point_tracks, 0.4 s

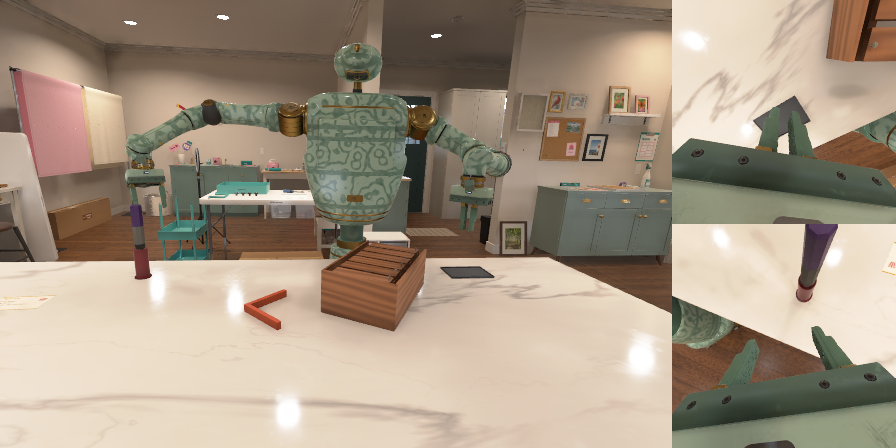R -622 -63 1137, 25 96 -11, -77 13 -63, 72. L 397 8 1025, -3 97 23, -76 -17 62, 13. Base. Camera 417, 2 -97 -23
0: (143.2, 170.4, 1.150)
1: (164.7, 202.9, 1.166)
2: (134.3, 205.4, 1.109)
10: (470.9, 186.0, 0.998)
11: (460.6, 224.5, 1.035)
12: (471.6, 226.5, 1.015)
base: (0.000, 0.000, 0.000)

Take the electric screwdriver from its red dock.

0: (143.2, 170.3, 1.150)
1: (164.7, 202.9, 1.166)
2: (134.3, 205.4, 1.108)
10: (471.3, 185.9, 0.997)
11: (461.0, 224.5, 1.035)
12: (472.0, 226.4, 1.014)
base: (0.008, -0.051, 0.102)
